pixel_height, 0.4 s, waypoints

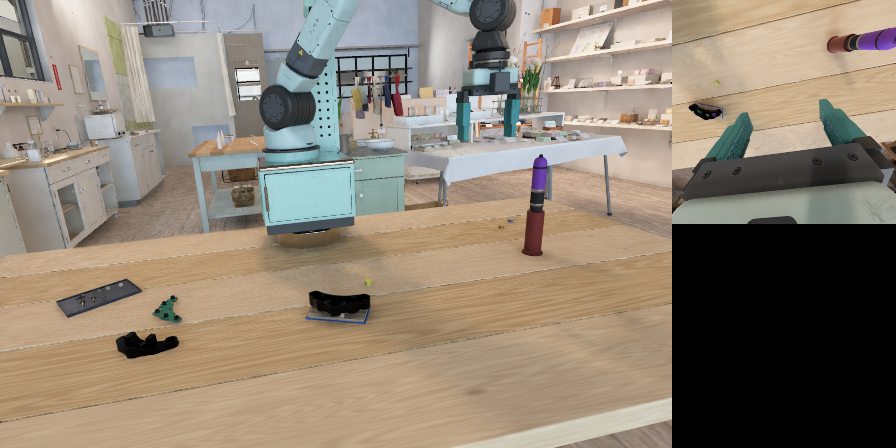R 306 81 848, 0 100 0, 98 0 20, 94. Camera 392, -2 29 96, 100 6 0

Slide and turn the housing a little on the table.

R484131312500498500472
